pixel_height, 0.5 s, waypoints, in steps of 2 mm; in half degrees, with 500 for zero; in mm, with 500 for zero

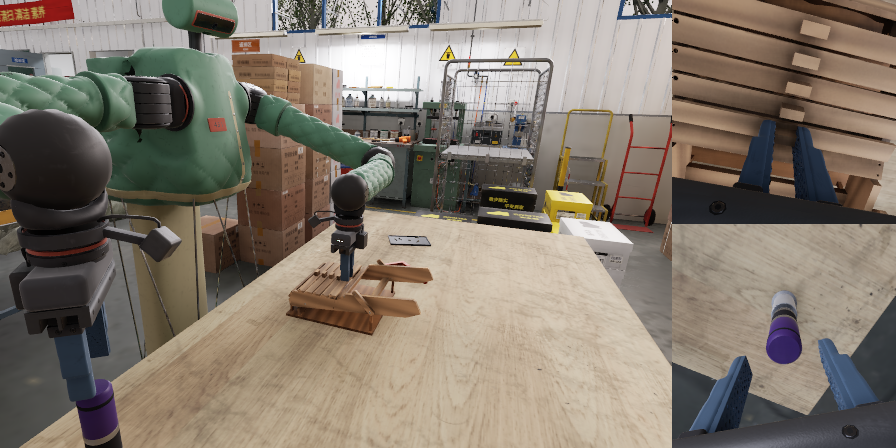R -245 262 342, 0 100 0, 32 0 -95, 58. L 37 404 894, 0 100 1, 37 -1 93, 17. Camera 1248, 1 29 96, 100 -3 0

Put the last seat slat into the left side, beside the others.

R090363493 L346276418500500500483
